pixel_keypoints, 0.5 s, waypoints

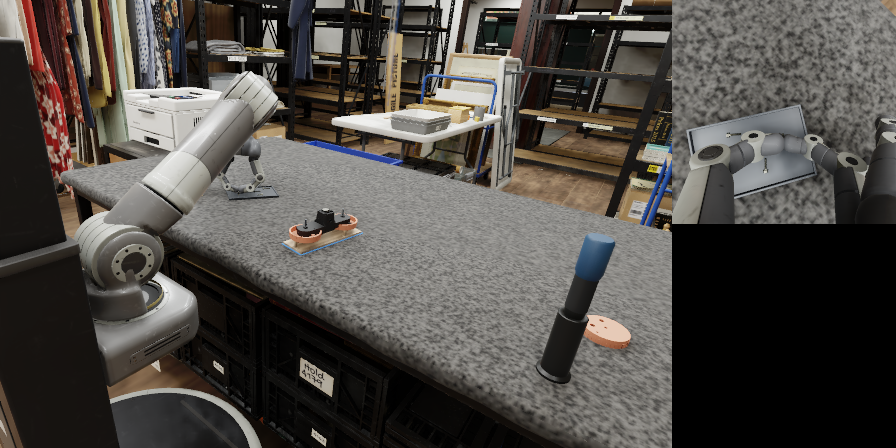R -294 -96 1225, -8 100 -1, -99 -8 -13, 0, tips 0 -11 157, 30 118 162, 0 8 160, -30 118 162. Base. Camera 427, 7 -92 -40

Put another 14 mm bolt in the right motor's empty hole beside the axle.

R406390501t500509495i500485510m500486492r500489507
